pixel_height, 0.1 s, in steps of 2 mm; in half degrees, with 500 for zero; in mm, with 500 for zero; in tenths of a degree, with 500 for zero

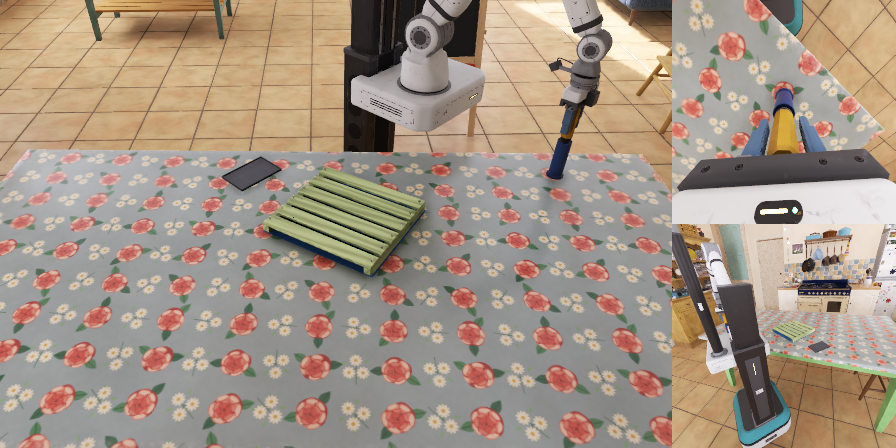R 635 751 1320, 0 100 0, 71 1 70, 43. Base. Camera 1672, 0 64 77, 100 0 0

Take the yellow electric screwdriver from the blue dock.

R569126459500500500500 B500500500
